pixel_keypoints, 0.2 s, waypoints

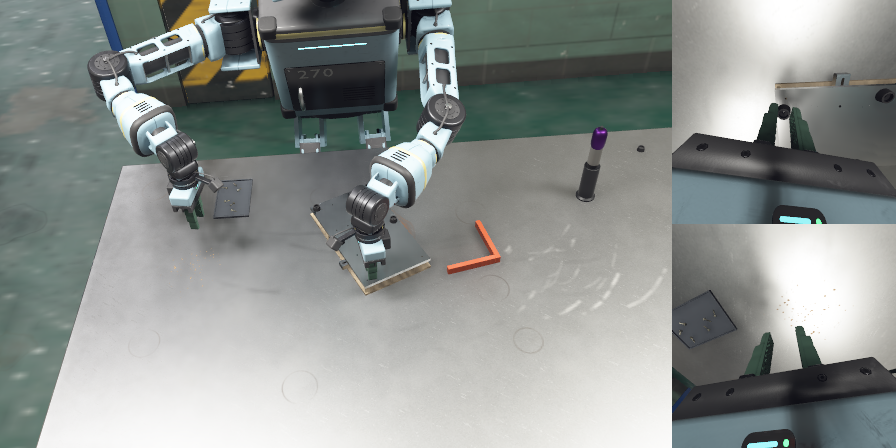R -339 -14 1692, 7 70 71, -16 71 -69, 32. L 82 107 1611, 7 70 71, -18 -69 70, 18. Base. Camera 1287, -8 -70 -71

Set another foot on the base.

R350435500364479500358501500 L531515501531562499535575502 B500500500
